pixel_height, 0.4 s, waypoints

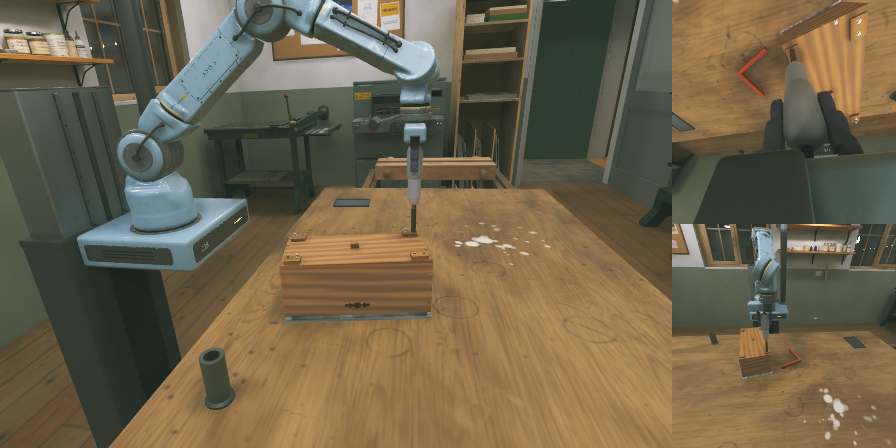R 166 175 831, 0 100 0, -19 0 -98, 34. Base. Camera 479, -2 35 94, 100 5 0

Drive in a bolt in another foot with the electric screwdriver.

R413164299500500501466
